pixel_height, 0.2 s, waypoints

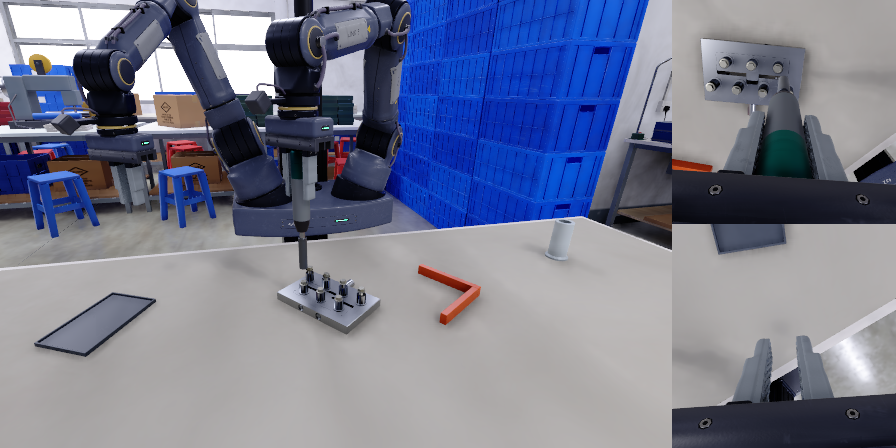R -393 195 641, -1 100 0, -96 -1 29, 20. L -60 159 571, 0 100 -1, -79 0 62, 31. Base. Camera 369, 0 36 93, 100 0 0

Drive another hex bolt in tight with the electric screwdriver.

R131197174500500500500 L299186212500500500469 B500500500
